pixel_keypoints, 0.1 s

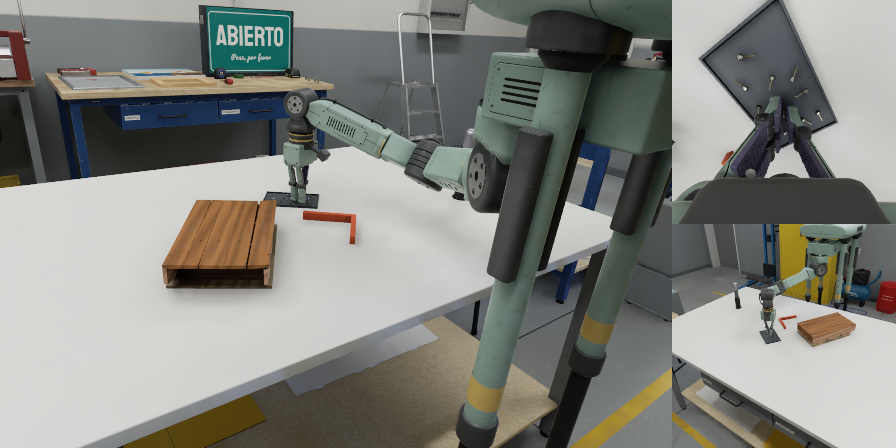R -97 -77 1261, -5 91 40, 54 -32 78, 6. Base. Camera 460, 5 -91 -40

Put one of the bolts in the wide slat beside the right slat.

R464389499462455501465453496 B500500500
